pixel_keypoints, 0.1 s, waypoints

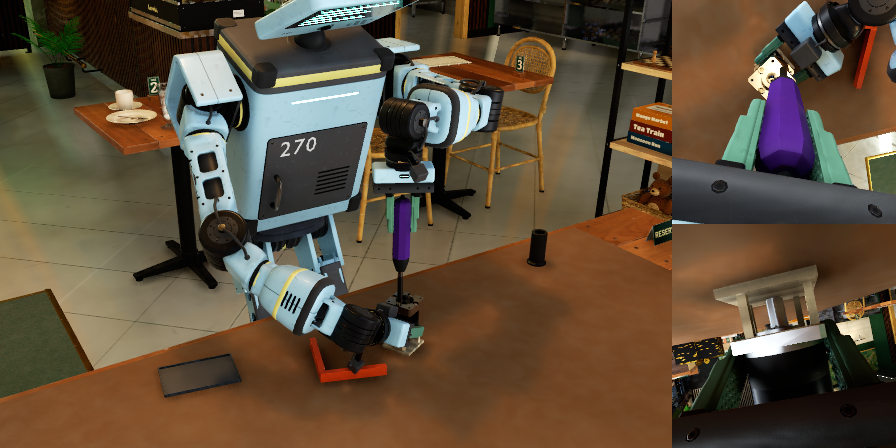R 140 211 1559, 52 10 85, -82 -22 52, 60. L 125 2 1435, 1 92 39, -100 2 -1, 32. Camera 870, -1 -91 -40

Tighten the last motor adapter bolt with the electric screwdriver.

R539652500582659501551644499 L566410500553500500576499500
